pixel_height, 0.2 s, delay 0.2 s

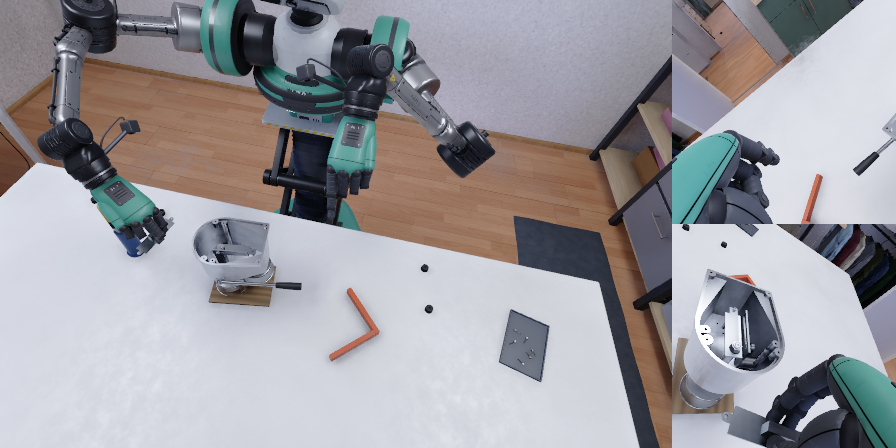R -342 624 437, 0 100 0, 82 0 -57, 6, tips 14 38 124, 24 58 126, 6 61 124, -10 43 56, -22 42 51. L 32 497 455, 0 100 0, 22 0 98, 72, tips 15 12 123, 15 -106 124, 6 -44 74, -10 -40 66, -21 -39 60. Base. Camera 851, 4 80 60, 100 -5 0

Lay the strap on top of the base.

R192225244500465500494t502508497i498494497m500497499r500500500l501499501 L338189353500500500499t500500500i500500500m500500500r500500500l500500500 B500500500
